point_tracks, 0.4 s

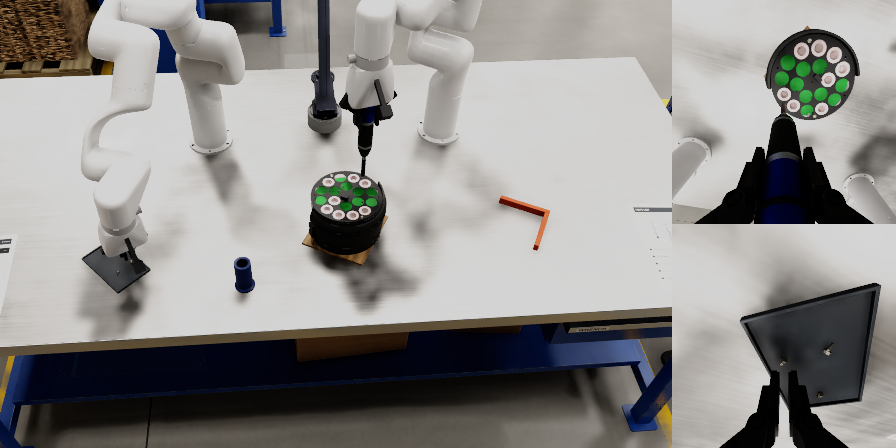R -503 63 1651, -15 47 87, -85 39 -36, 8. L 71 -245 1563, -2 66 75, -94 24 -24, 34. Camera 1337, 2 -66 -75
0: (119.4, 226.0, 1.546)
1: (130.9, 246.9, 1.656)
2: (119.7, 251.6, 1.646)
10: (369.3, 71.3, 1.473)
11: (355.0, 117.3, 1.556)
12: (377.3, 112.5, 1.569)

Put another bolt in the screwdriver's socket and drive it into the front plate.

0: (119.4, 226.0, 1.546)
1: (131.1, 246.8, 1.656)
2: (119.6, 251.7, 1.646)
10: (369.6, 70.7, 1.474)
11: (362.3, 115.2, 1.562)
12: (370.5, 113.4, 1.566)
